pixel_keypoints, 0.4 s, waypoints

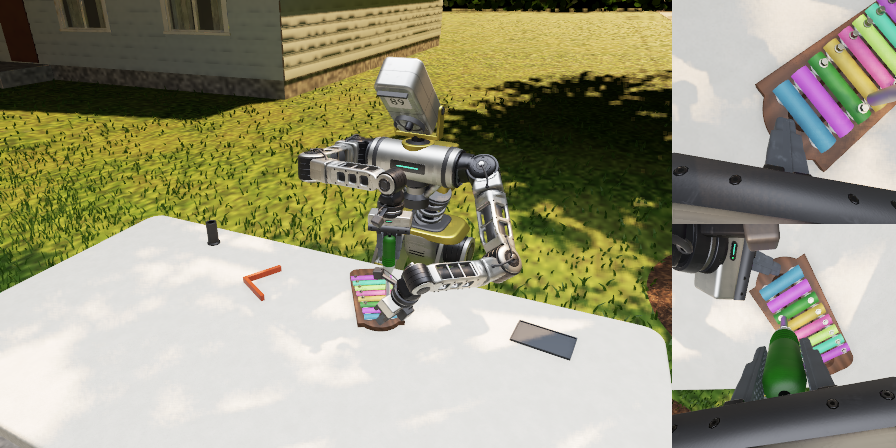R 144 79 1339, 2 90 44, -97 -10 24, 36. L 123 258 1326, -36 60 71, 72 -31 62, 0. Base. Camera 835, -2 -90 -43

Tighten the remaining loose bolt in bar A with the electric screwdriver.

R555482500562543501545540499 L564609501547639501542644501 B500500500
